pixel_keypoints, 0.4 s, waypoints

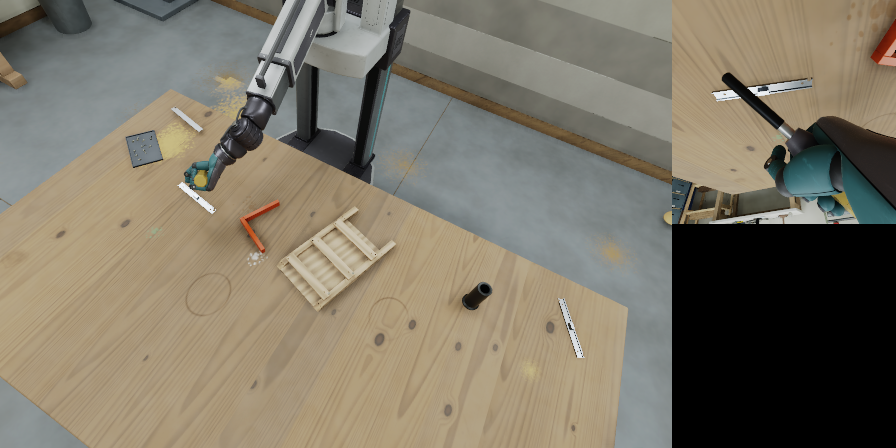R -436 -128 1006, -98 12 -14, 3 87 49, 0, tips 36 64 102, 19 31 73, 5 28 74, -8 26 68, -20 27 68. Base. Camera 943, 7 -54 -84

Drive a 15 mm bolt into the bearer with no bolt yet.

R365411539321406536322415537t498501499i500500495m500500500r500501489l502500485
